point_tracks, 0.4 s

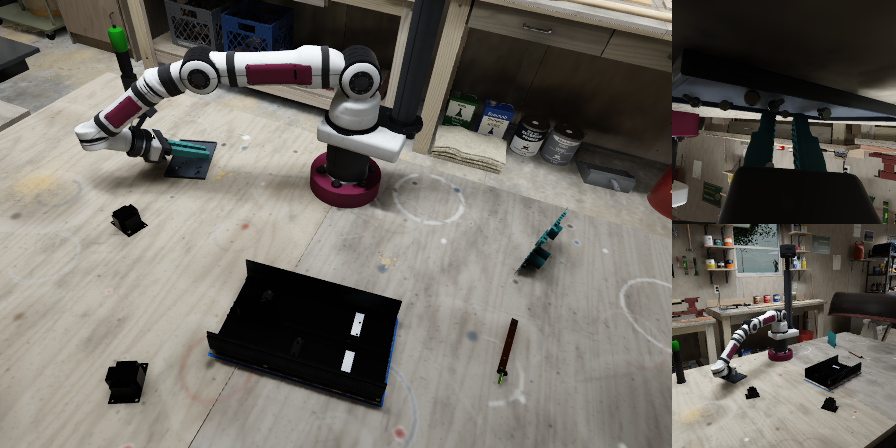R -334 -180 1047, 70 2 72, -54 -64 55, 13. Camera 1432, 8 -69 -72
0: (152.8, 143.7, 0.961)
1: (203.7, 154.8, 1.038)
2: (198.8, 147.6, 1.056)

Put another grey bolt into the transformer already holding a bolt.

0: (152.6, 143.0, 0.959)
1: (202.7, 152.7, 1.040)
2: (199.7, 148.3, 1.051)
